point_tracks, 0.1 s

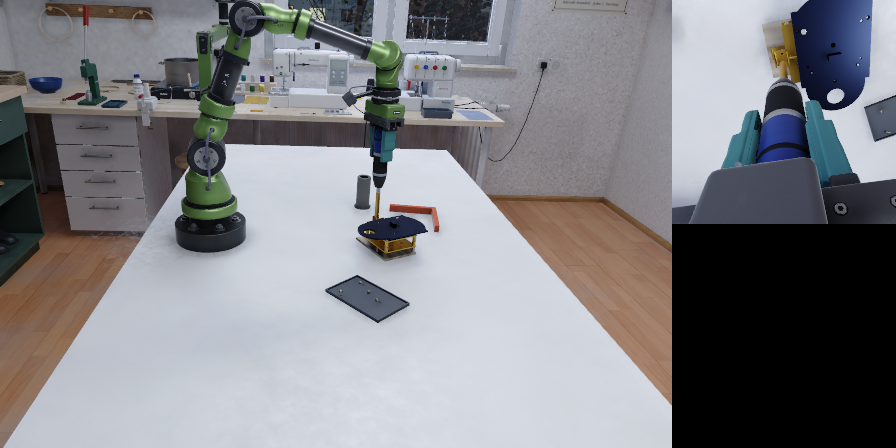R 106 -165 1234, -4 92 40, 49 37 -79, 35. Camera 571, 4 -91 -41
0: (384.0, 101.8, 1.187)
1: (373.8, 150.2, 1.256)
2: (386.7, 156.2, 1.213)

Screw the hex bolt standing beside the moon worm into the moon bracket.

0: (384.9, 101.9, 1.186)
1: (378.6, 152.1, 1.242)
2: (383.3, 154.3, 1.227)
